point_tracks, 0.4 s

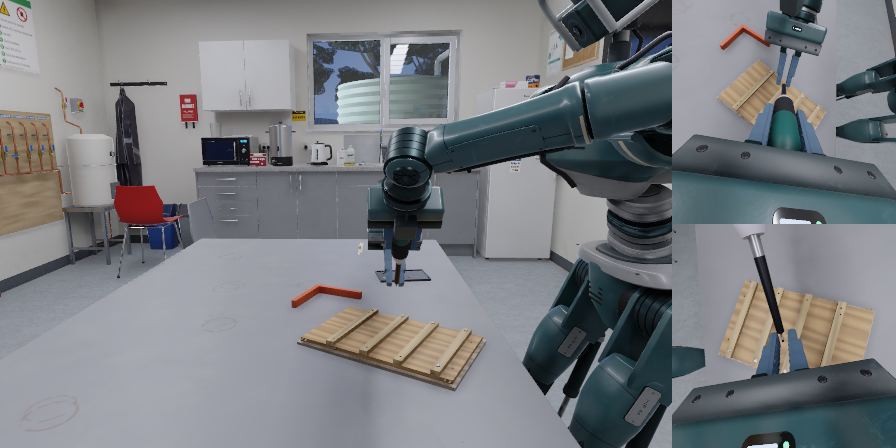R 119 112 878, -4 90 -44, -100 -1 7, 13. L 110 29 738, 7 55 83, 100 0 -8, 30. Base. Camera 404, -1 -98 -19
0: (393.0, 225.1, 0.931)
1: (402.4, 278.8, 0.877)
2: (386.1, 278.5, 0.880)
10: (404.4, 197.4, 0.638)
11: (415.0, 240.1, 0.736)
12: (385.0, 240.0, 0.740)
base: (0.000, 0.000, 0.000)

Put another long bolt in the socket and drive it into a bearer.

0: (393.2, 225.0, 0.930)
1: (402.7, 278.6, 0.876)
2: (386.4, 278.4, 0.878)
10: (405.7, 193.5, 0.630)
11: (406.8, 236.9, 0.729)
12: (394.8, 236.9, 0.730)
